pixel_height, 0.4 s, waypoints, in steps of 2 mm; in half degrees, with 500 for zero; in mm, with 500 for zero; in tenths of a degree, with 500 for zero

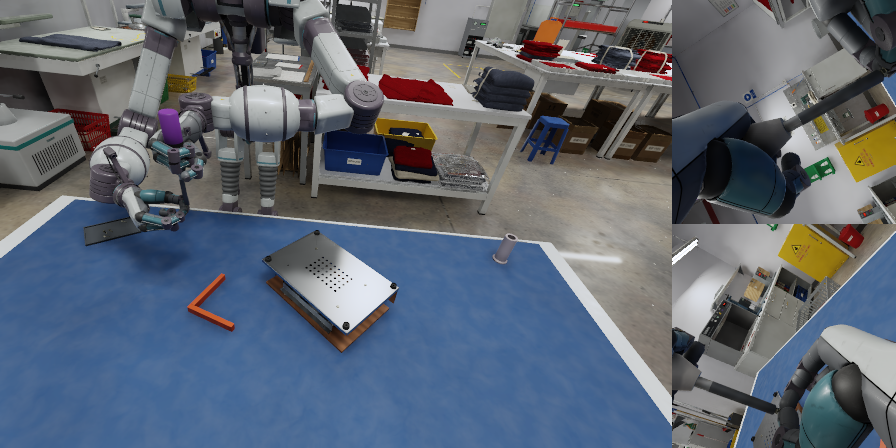R -306 472 640, 99 0 12, 12 19 -98, 0, tips 24 50 133, 28 65 135, 9 55 83. L -251 324 591, 70 4 -71, 71 6 71, 0, tips 48 -74 129, 29 -47 86, 8 -47 84. Base. Camera 1461, 6 60 80, 100 -10 0

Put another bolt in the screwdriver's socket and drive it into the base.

R189209496500500500501t501504498i500499500m500500500 L195165569501500501500t498496498i502491485m500490489 B500500500
